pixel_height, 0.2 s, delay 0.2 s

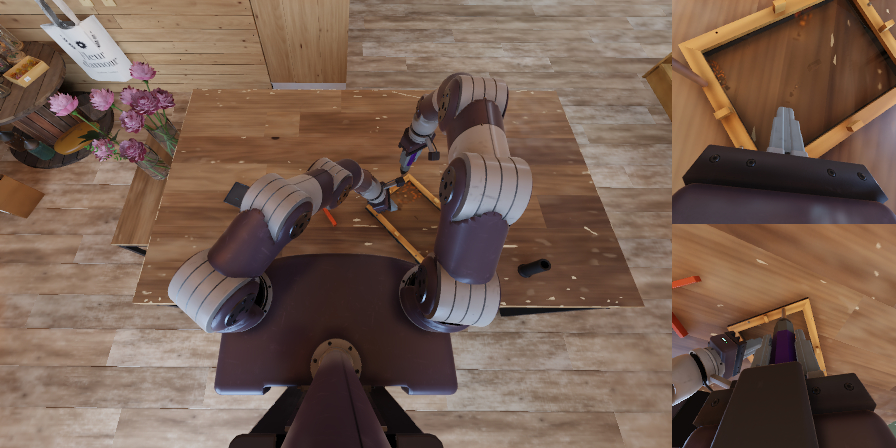R 245 749 539, -1 100 1, 86 1 51, 31. L 211 891 427, 58 82 0, 0 0 -100, 0. Base. Head 0 68. Camera 922, 0 93 37, 100 0 0

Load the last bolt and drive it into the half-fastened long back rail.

R408158176500500500469 L392207028500500500501 B500500500
